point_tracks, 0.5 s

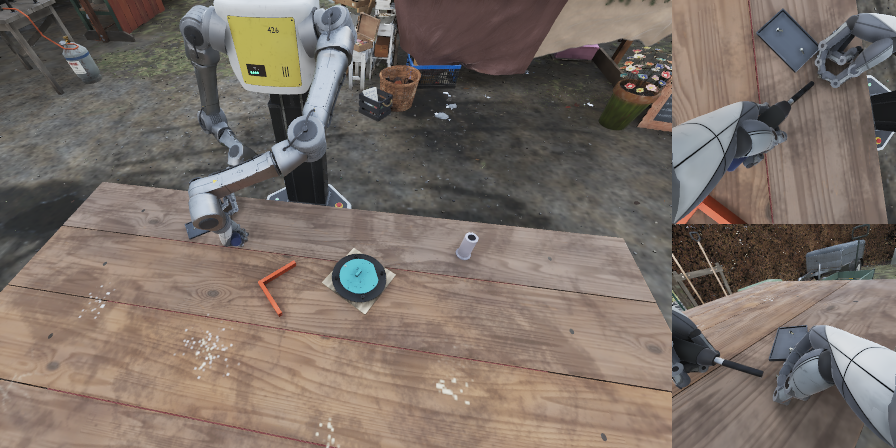R -400 -33 1147, 27 95 13, -94 29 -19, 0, tips 19 44 122, 20 57 123, 7 49 67, -11 47 60. L -283 27 1035, 69 7 72, 64 -52 -56, 0, tips 25 -80 122, 25 -84 102, 6 -54 85, -13 -42 79. Base. Camera 870, -2 -63 -78
0: (217.9, 183.0, 1.132)
1: (230.9, 213.4, 1.149)
2: (225.5, 214.9, 1.146)
3: (0.019, 0.044, 0.122)
4: (0.020, 0.057, 0.123)
5: (0.007, 0.049, 0.067)
6: (-0.011, 0.047, 0.060)
10: (217.0, 229.0, 0.949)
11: (252.8, 229.4, 1.030)
12: (249.9, 232.5, 1.041)
13: (0.025, -0.080, 0.122)
14: (0.025, -0.084, 0.102)
15: (0.006, -0.054, 0.085)
16: (-0.013, -0.042, 0.079)
base: (0.000, 0.000, 0.000)

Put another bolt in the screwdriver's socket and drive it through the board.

0: (218.0, 183.0, 1.132)
1: (230.9, 213.4, 1.149)
2: (225.5, 214.9, 1.145)
3: (0.019, 0.049, 0.120)
4: (0.020, 0.052, 0.121)
10: (216.2, 226.3, 0.959)
11: (251.6, 227.0, 1.040)
12: (248.7, 230.0, 1.051)
13: (0.028, -0.096, 0.109)
14: (0.025, -0.077, 0.100)
15: (0.006, -0.053, 0.081)
16: (-0.013, -0.042, 0.074)
